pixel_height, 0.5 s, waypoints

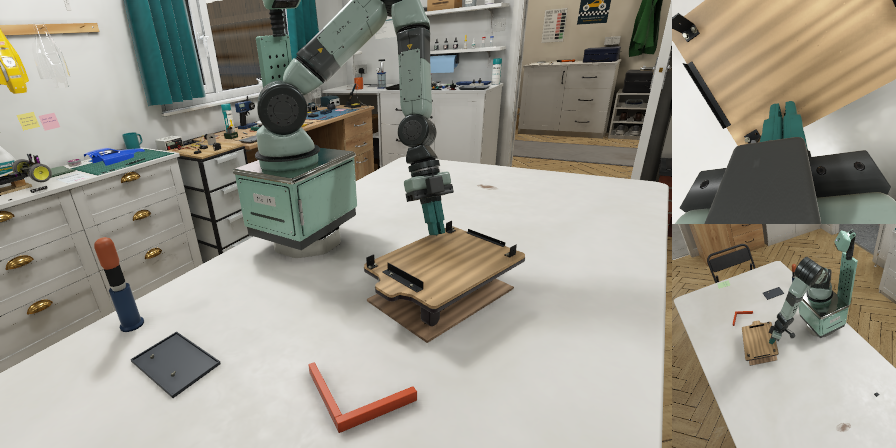R 195 406 832, 12 90 -41, -96 1 -26, 6. Camera 517, -3 41 91, 100 8 0

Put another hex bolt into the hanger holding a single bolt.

R435231103500501500494
